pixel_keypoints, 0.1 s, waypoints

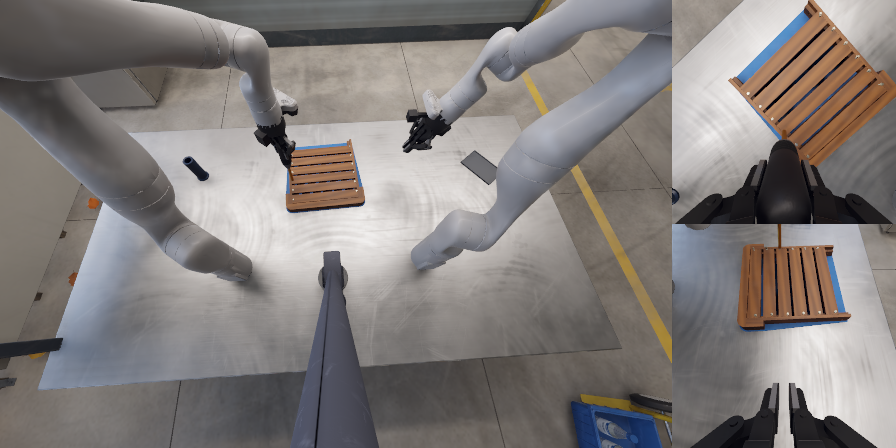R 248 -266 756, -43 35 84, -6 -93 36, 10. L -173 -239 722, 3 31 95, 80 57 -22, 36. Camera 800, 0 -36 -93

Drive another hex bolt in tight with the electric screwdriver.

R600342501572385504571378499 L434350509451396510442386506
